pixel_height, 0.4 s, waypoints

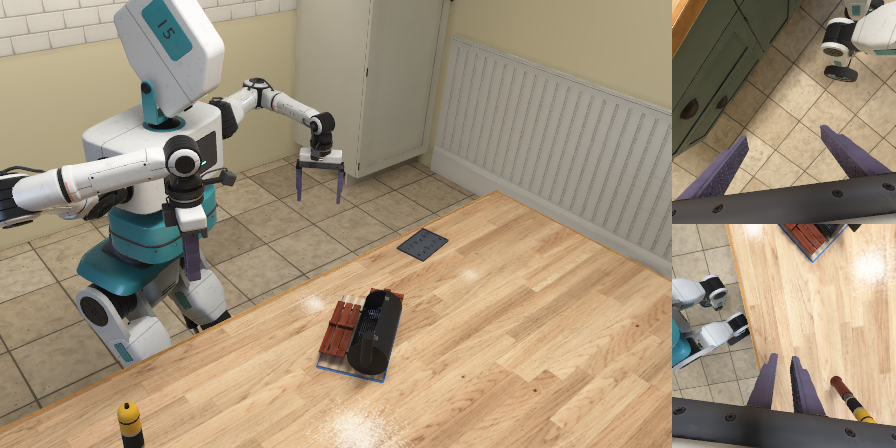R -243 787 995, 0 100 0, 38 0 -93, 21. L 6 1037 1713, 0 100 0, -100 0 5, 114. Base. Camera 1094, 3 55 83, 100 -6 0

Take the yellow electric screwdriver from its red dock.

R177289310500511500517 L318197057 B500500500
